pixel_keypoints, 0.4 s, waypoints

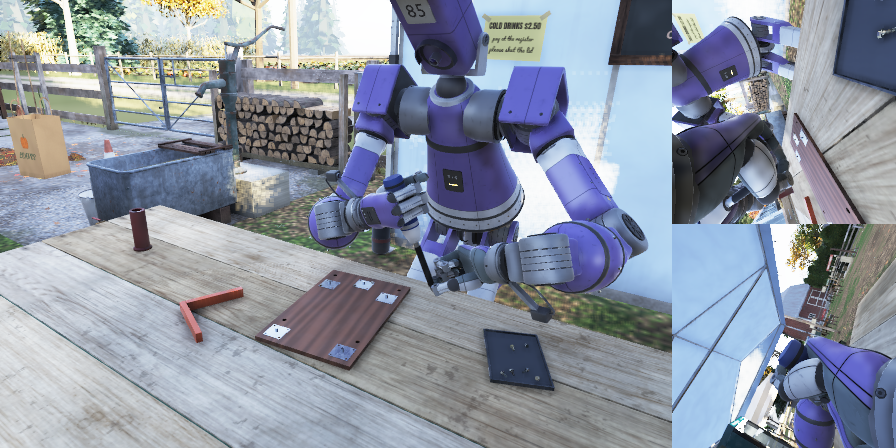R 166 -69 776, 91 -39 -11, -1 26 -97, 0, tips 35 64 103, 20 38 67, 6 37 67, -10 34 61. L 165 113 830, -87 39 31, -22 26 -94, 0, tips 19 -42 106, 19 -53 107, 7 -45 63, -10 -43 56. Base. Camera 498, 0 -94 -35

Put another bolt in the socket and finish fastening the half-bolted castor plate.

R533483502597438501599441501t499501499i500506489m501507491r500510493 L654555499590593499590588499t498495497i500504499m500500500r500500500 B500500500
